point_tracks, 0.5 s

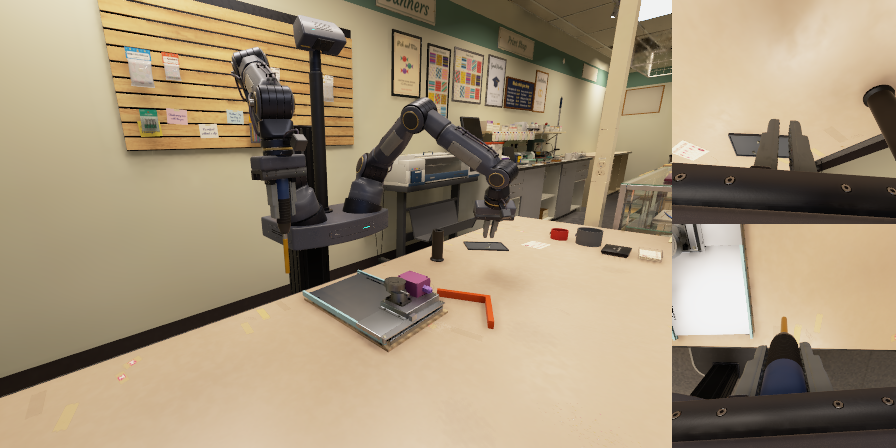R -117 -28 665, 4 97 24, -73 20 -66, 32. L 510 32 1004, 13 79 60, -97 -3 25, 9. Base. Camera 1163, -4 -97 -24
0: (277.5, 154.5, 0.636)
1: (291.8, 208.2, 0.682)
2: (272.1, 212.2, 0.648)
10: (494.4, 202.9, 0.932)
11: (482.8, 232.4, 1.008)
12: (492.5, 232.8, 1.001)
base: (0.000, 0.000, 0.000)

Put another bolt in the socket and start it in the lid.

0: (277.6, 154.1, 0.636)
1: (290.1, 208.2, 0.678)
2: (274.1, 211.3, 0.651)
10: (500.8, 202.8, 1.033)
11: (486.8, 228.9, 1.112)
12: (495.2, 228.7, 1.110)
